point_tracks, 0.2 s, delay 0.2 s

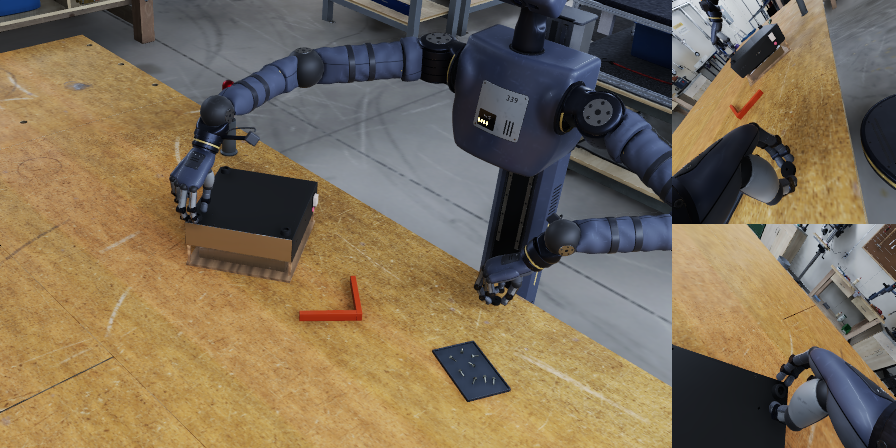R -302 -26 1862, -7 83 56, -45 47 -76, 31, tips 16 24 124, 24 70 125, 6 70 125, -10 40 66, -21 39 59. L 343 158 1831, -6 82 57, 96 20 -20, 16, tips 15 -28 124, 24 -59 126, 6 -60 125, -10 -41 57, -21 -40 51. Base. Camera 1152, 6 -83 -55
0: (195.4, 163.3, 1.795)
1: (203.2, 205.7, 1.881)
2: (190.0, 216.4, 1.842)
3: (0.016, 0.024, 0.124)
4: (0.024, 0.070, 0.125)
5: (0.006, 0.070, 0.125)
6: (-0.010, 0.040, 0.066)
7: (-0.021, 0.039, 0.059)
10: (504.1, 251.7, 1.763)
11: (503.1, 298.4, 1.827)
12: (486.2, 294.7, 1.834)
13: (0.015, -0.028, 0.124)
14: (0.024, -0.059, 0.126)
15: (0.006, -0.060, 0.125)
16: (-0.010, -0.041, 0.057)
17: (-0.021, -0.040, 0.051)
base: (0.000, 0.000, 0.000)

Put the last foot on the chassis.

0: (207.0, 150.8, 1.791)
1: (214.4, 196.9, 1.870)
2: (201.5, 206.6, 1.826)
3: (0.016, 0.023, 0.124)
4: (0.024, 0.070, 0.126)
5: (0.006, 0.071, 0.125)
10: (487.8, 250.7, 1.743)
11: (485.3, 289.3, 1.827)
12: (475.1, 287.5, 1.830)
13: (0.016, -0.038, 0.122)
14: (0.023, -0.054, 0.124)
15: (0.006, -0.055, 0.124)
16: (-0.011, -0.044, 0.055)
17: (-0.022, -0.041, 0.051)
